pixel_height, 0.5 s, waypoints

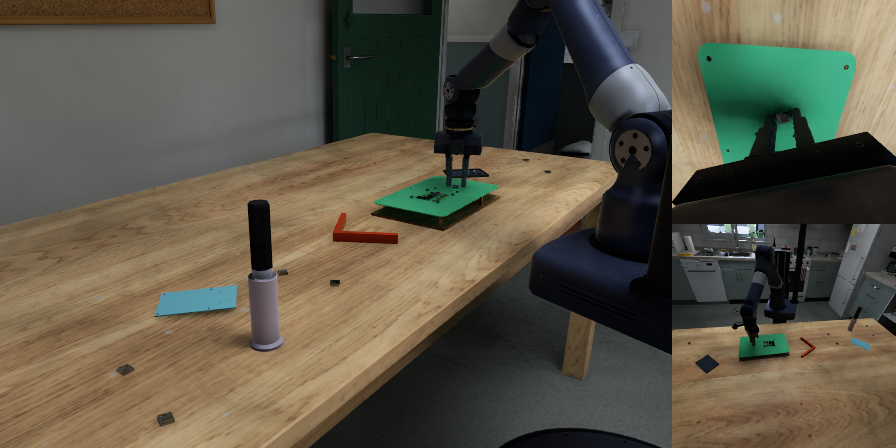R 295 368 1384, 1 100 0, 95 -1 -30, 25. Base. Camera 417, 0 33 95, 100 1 0

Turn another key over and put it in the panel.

R455180049500500500491
